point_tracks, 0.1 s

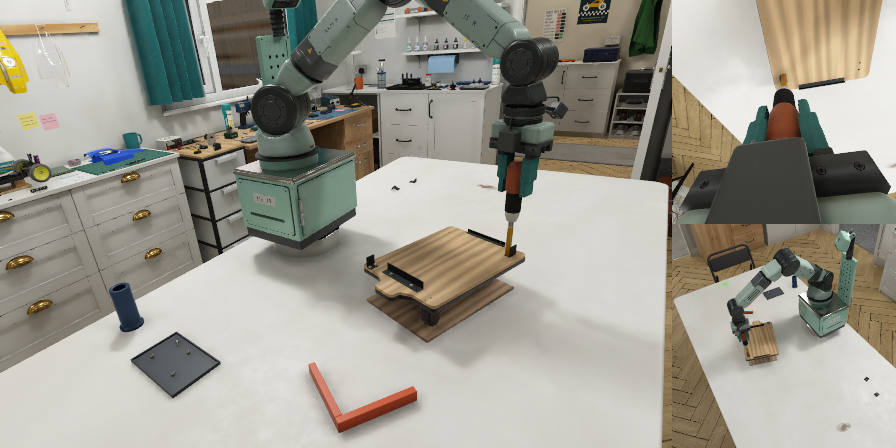R 341 -71 776, 8 91 42, -59 -30 75, 34. Camera 517, -8 -91 -41
0: (521.3, 122.3, 0.726)
1: (527.7, 189.2, 0.756)
2: (501.5, 182.7, 0.797)

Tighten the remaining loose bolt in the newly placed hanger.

0: (521.3, 121.2, 0.725)
1: (525.3, 187.5, 0.759)
2: (503.8, 182.3, 0.792)
